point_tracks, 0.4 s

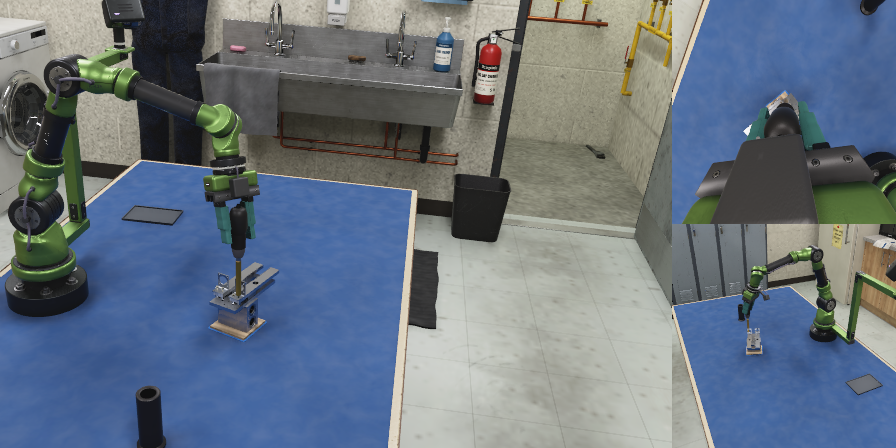R -192 21 1321, 11 98 16, -82 18 -54, 40. Camera 832, 6 -90 -42
0: (228.8, 173.4, 1.302)
1: (250.8, 231.0, 1.337)
2: (223.3, 236.9, 1.305)

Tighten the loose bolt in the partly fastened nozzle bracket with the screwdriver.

0: (229.0, 177.0, 1.305)
1: (242.1, 236.2, 1.331)
2: (232.8, 238.2, 1.320)
